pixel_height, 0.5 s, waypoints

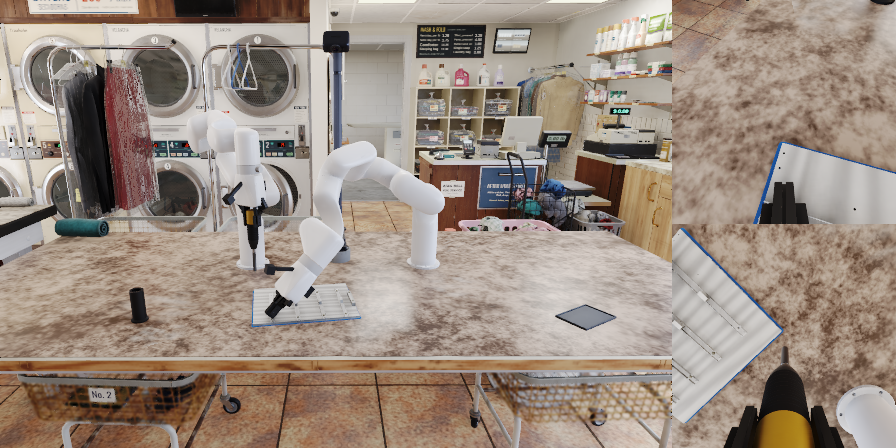R -272 380 1420, 2 100 0, -82 1 57, 35. L -179 586 1188, -64 71 -30, -43 0 90, 0. Camera 627, 0 27 96, 100 0 0

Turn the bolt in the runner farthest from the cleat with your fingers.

R251217248500500500465 L273310036500509499500
